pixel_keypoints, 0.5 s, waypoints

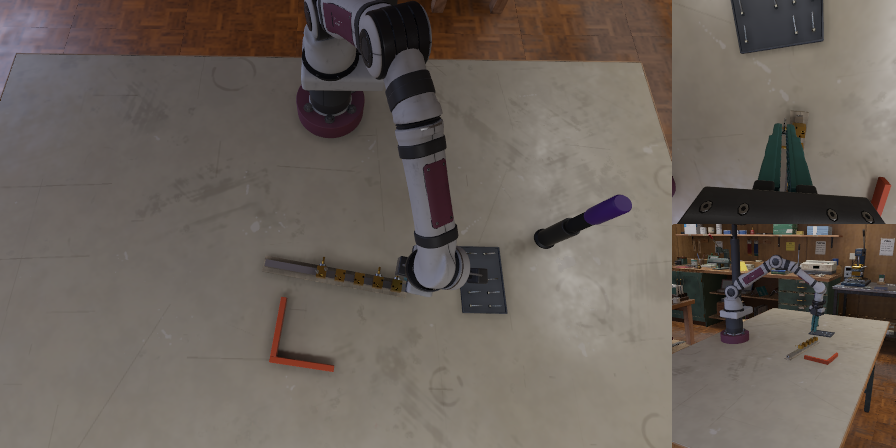R 148 100 706, 4 18 98, -21 96 -17, 6. Camera 781, 1 -30 -95

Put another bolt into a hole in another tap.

R560588493524566477520580477
